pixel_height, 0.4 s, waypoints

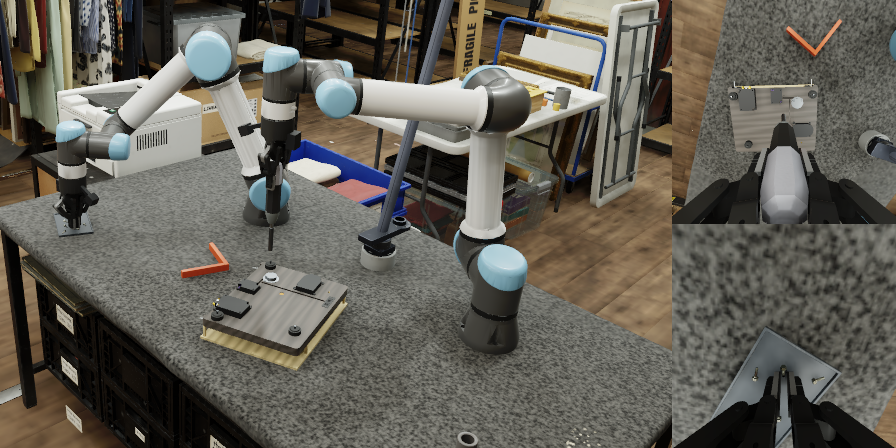R -676 1003 1907, -3 100 2, -55 -1 -84, 7. L -84 668 1566, 0 100 0, 40 0 92, 32. Camera 1032, 4 44 90, 100 -9 0

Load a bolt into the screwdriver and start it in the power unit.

R074221026500500500501 L274175365500500500490
